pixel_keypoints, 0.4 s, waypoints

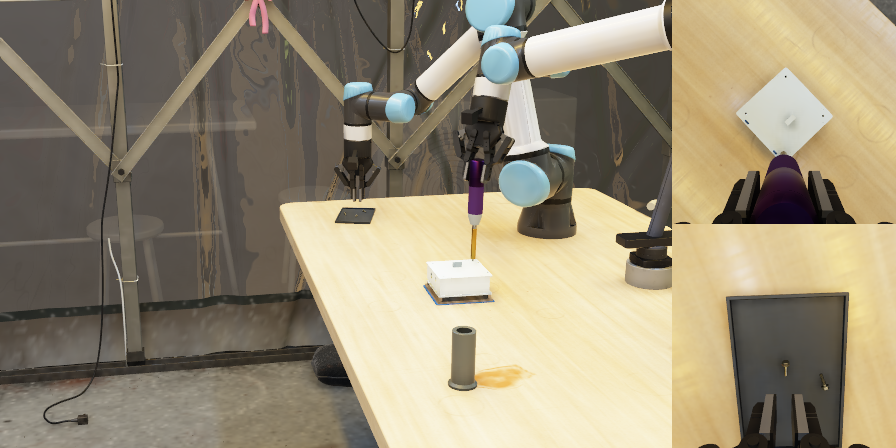R 59 -87 2484, 1 96 28, -98 -4 17, 10. L 293 -112 1882, -18 98 3, -82 -17 55, 32. Camera 656, -1 -96 -27

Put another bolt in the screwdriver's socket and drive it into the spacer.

L649337500630420499648424502
